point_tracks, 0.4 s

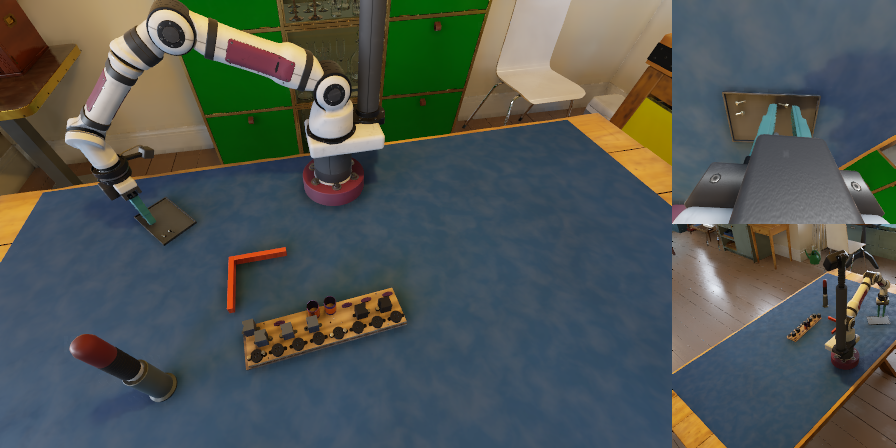R -484 -19 800, 3 64 77, -74 -50 45, 21. Camera 614, -3 -64 -77
0: (120.4, 180.7, 0.708)
1: (150.4, 219.4, 0.791)
2: (142.9, 211.6, 0.809)

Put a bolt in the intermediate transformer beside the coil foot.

0: (123.1, 183.3, 0.714)
1: (152.5, 221.4, 0.797)
2: (145.1, 213.6, 0.816)
